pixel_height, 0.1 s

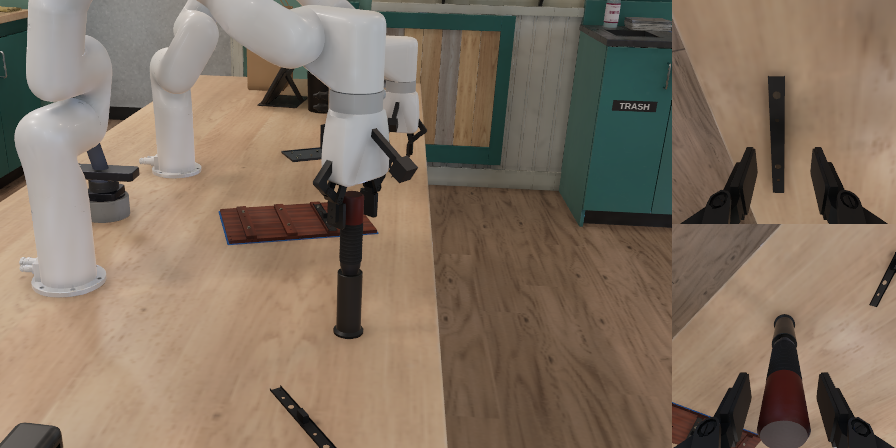R 33 383 1037, 0 100 1, -71 0 -71, 60. L 172 525 1876, 0 100 -1, -97 1 26, 50. Camera 593, 1 37 93, 100 -2 0

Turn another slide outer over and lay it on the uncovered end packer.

R352204215500500500500 L397147069
